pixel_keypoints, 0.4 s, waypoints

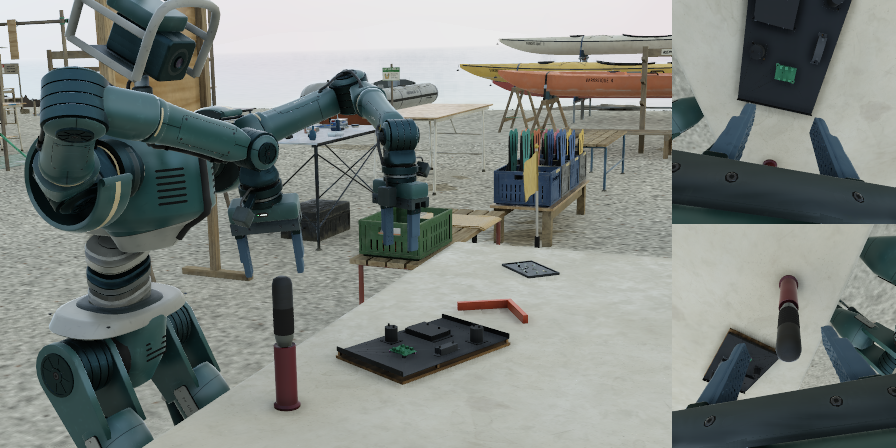R -102 71 1413, 12 90 43, -99 9 9, 75. L 126 35 1665, 2 98 21, 64 15 -76, 58. Base. Camera 1379, -3 -98 -20

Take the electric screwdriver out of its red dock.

R443452551472551543418560518 L562435500577530500549520500 B500500500
